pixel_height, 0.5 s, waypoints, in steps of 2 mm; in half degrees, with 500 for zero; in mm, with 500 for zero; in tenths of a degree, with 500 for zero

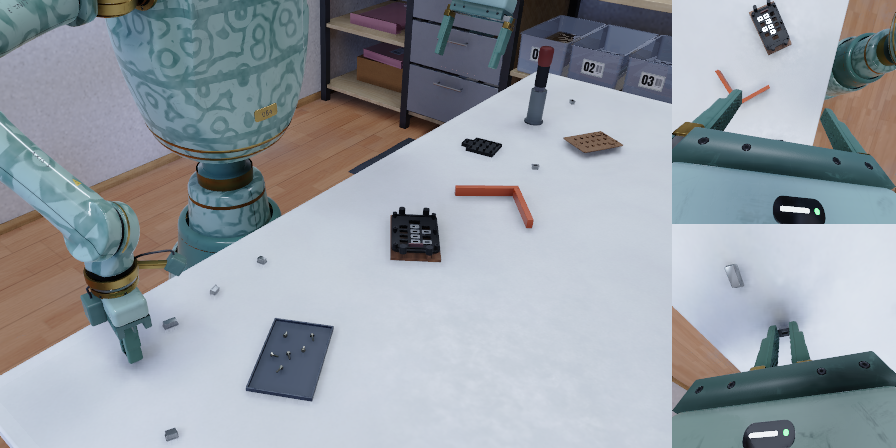R -299 663 666, 0 100 0, 58 0 -82, 16. L 254 406 1201, -28 91 -32, -75 0 66, 110. Base. Camera 1446, 0 55 83, 100 0 0

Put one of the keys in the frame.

R158313412498489499494 L465054520 B500500500
